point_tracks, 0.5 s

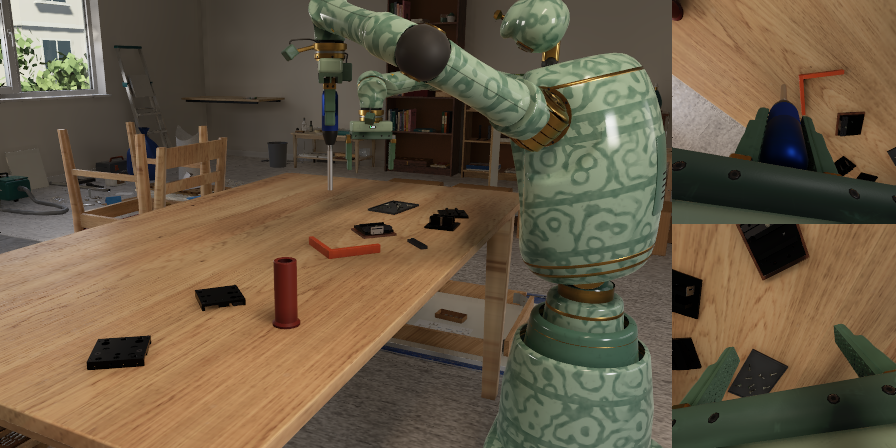R 95 -162 1701, -1 98 22, -99 2 -13, 106. L -13 -219 1283, -1 97 24, -4 -24 97, 34. Base. Camera 427, 0 -97 -25
0: (370.1, 120.4, 1.674)
1: (391.4, 164.1, 1.709)
2: (346.8, 164.6, 1.692)
10: (328.8, 58.4, 1.254)
11: (328.1, 117.0, 1.309)
12: (329.0, 118.9, 1.256)
base: (0.000, 0.000, 0.000)

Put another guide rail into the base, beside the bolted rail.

0: (369.3, 120.1, 1.671)
1: (391.1, 163.3, 1.710)
2: (346.6, 164.5, 1.692)
10: (328.9, 57.8, 1.254)
11: (328.6, 117.0, 1.293)
12: (328.9, 117.7, 1.273)
